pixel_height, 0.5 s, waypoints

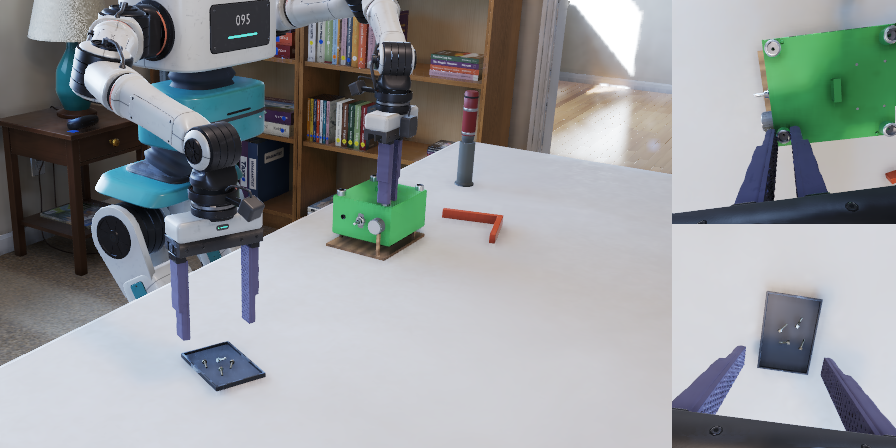R -154 552 1116, 1 100 0, -82 1 -57, 92. L 114 494 1558, -1 100 0, 51 0 86, 17. Camera 615, 1 34 94, 100 -3 0

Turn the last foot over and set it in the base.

R216320063 L390195121500500500483
